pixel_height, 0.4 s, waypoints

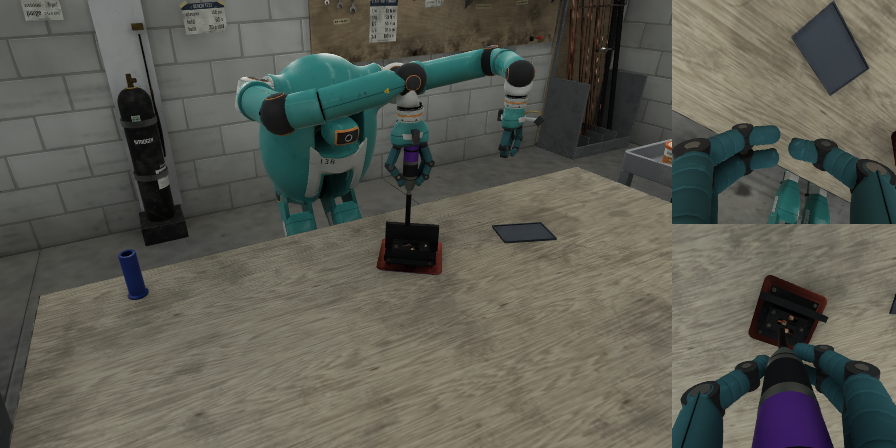R 164 437 1037, 4 100 1, 98 -4 21, 21, tips 0 -21 145, 12 17 146, -12 19 146. L 487 479 1287, 0 100 0, -59 0 -81, 7, tips 0 13 130, 12 -11 131, -12 -12 131. Base. Camera 664, -1 47 88, 100 3 0

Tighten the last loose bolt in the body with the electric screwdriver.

R431173220500500500485t500530485i500479490m500473487 L506156183500500500501t500500500i500500500m500500500
